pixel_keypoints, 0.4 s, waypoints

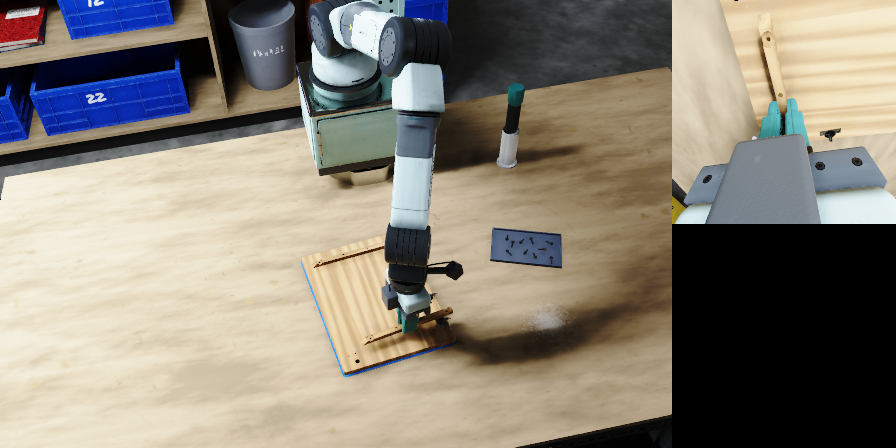R 137 189 1383, 7 69 72, -36 -65 67, 10. Camera 1173, -6 -70 -71

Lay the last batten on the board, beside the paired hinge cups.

R555607496558672499554660494
